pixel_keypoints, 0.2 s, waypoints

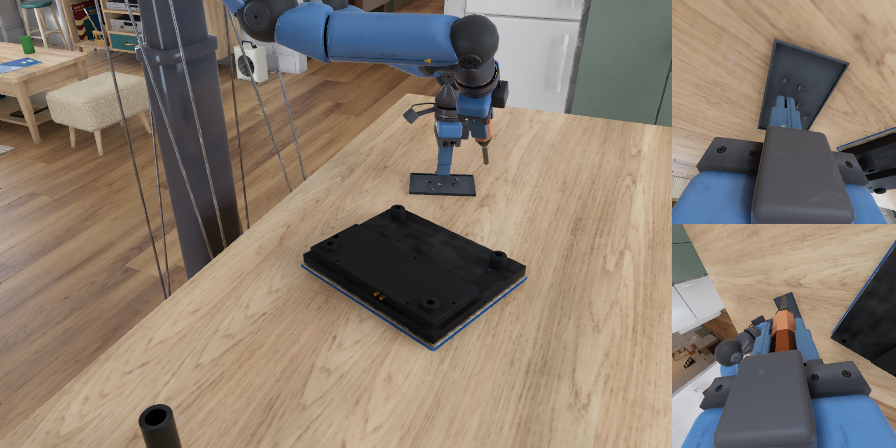R 264 -183 1051, 28 38 88, -31 91 -29, 31. L 248 -127 1345, 0 87 49, -5 49 -87, 2. Base. Camera 638, -4 -85 -52

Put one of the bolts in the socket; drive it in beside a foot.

R639289499645340495643354504 L625335489617414483615412479 B500500500
